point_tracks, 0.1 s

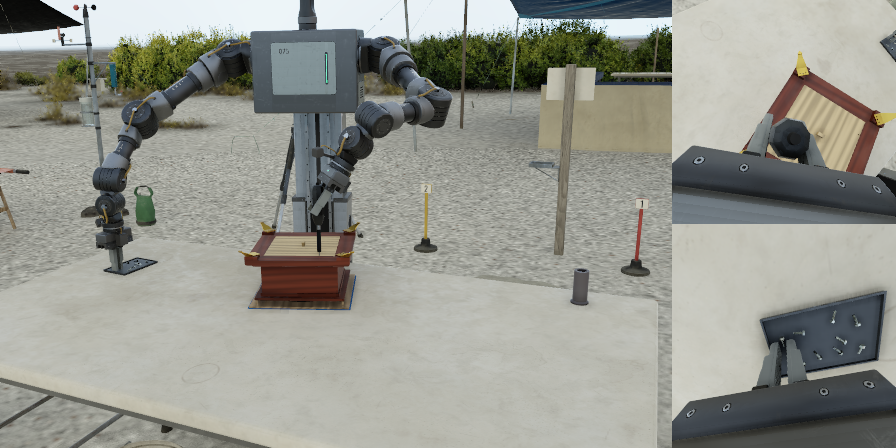R -707 137 2191, 2 97 26, 50 -23 84, 10. L -59 -41 1816, -54 84 7, -26 -25 93, 31. Base. Camera 698, -2 -97 -26
0: (112.5, 229.5, 2.160)
1: (112.8, 266.6, 2.178)
2: (119.8, 264.0, 2.203)
10: (337.2, 169.9, 1.808)
11: (311.0, 205.6, 1.840)
12: (315.3, 209.9, 1.792)
base: (0.000, 0.000, 0.000)

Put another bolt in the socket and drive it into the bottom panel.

0: (112.6, 230.5, 2.161)
1: (112.9, 267.5, 2.179)
2: (119.9, 264.9, 2.204)
10: (338.3, 169.7, 1.810)
11: (313.0, 206.5, 1.828)
12: (314.7, 208.1, 1.808)
